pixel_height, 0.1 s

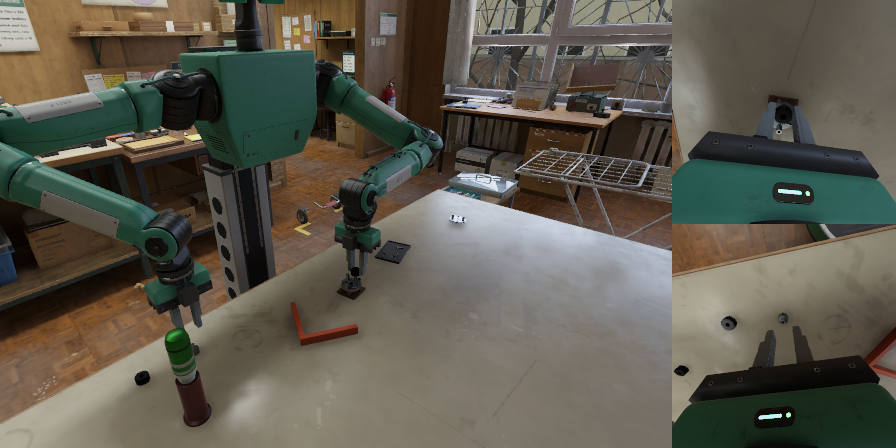R -314 524 594, 0 100 -1, 69 0 73, 26. L 45 542 826, 0 100 0, 81 0 -59, 25. Base. Camera 602, -1 45 89, 100 2 0

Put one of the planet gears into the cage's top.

R188324078500500500500 L356267058500500500475 B500500500
